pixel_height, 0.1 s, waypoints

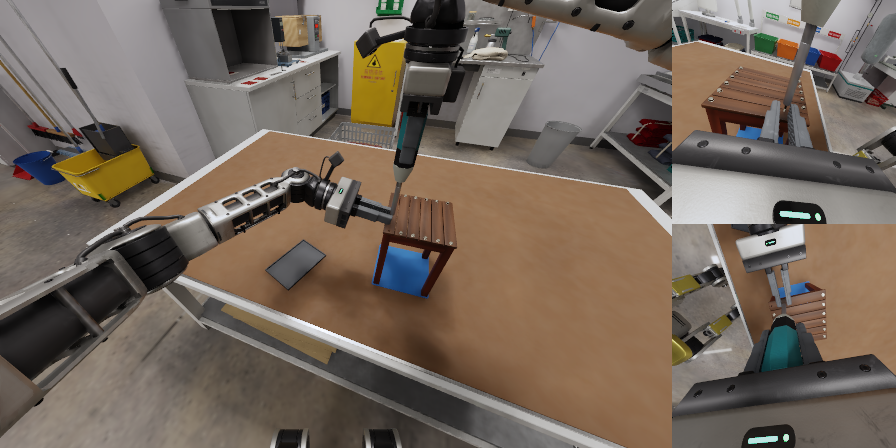R 118 168 348, 0 100 1, 27 -1 96, 34. L 107 318 355, 94 16 -29, -29 0 -96, 13. Base. Head 0 44. Camera 529, 0 70 72, 100 0 0

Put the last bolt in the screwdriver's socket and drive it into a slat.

R407146365500500501467 L385215209500500501500 B500500500 E499497
